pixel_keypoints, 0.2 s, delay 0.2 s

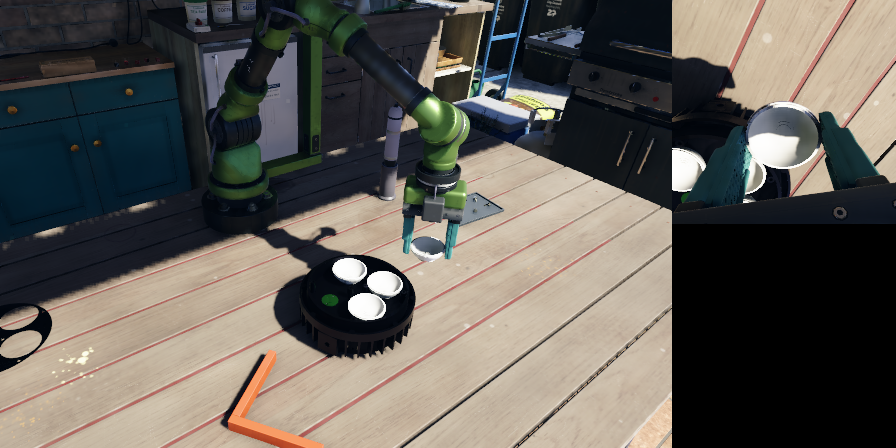R 158 39 812, 0 84 55, 97 12 -19, 59. Camera 590, 4 -83 -55

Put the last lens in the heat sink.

R584442481557536473599534496
